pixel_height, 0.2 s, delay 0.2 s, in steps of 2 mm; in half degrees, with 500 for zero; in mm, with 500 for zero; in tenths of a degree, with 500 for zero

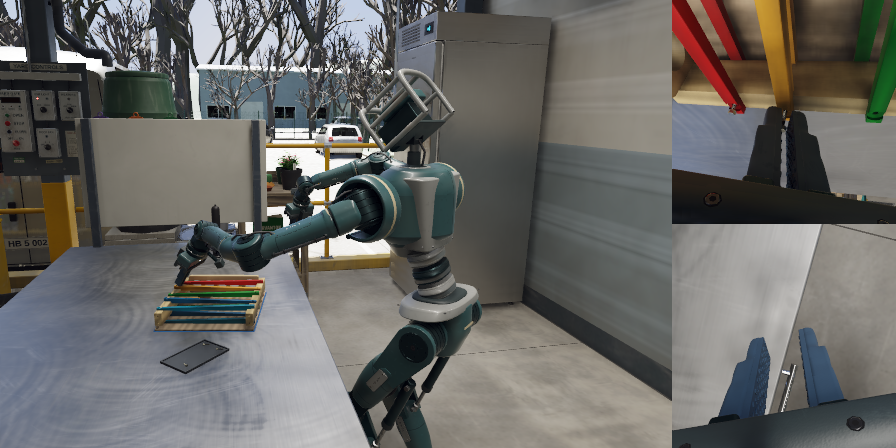R -162 470 1922, -23 93 30, 77 -1 64, 24. L -498 544 1509, -50 84 20, -30 4 -95, 6. Base. Camera 1387, 0 22 97, 100 -1 0

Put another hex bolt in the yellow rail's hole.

L180281420500500500498 B500500500
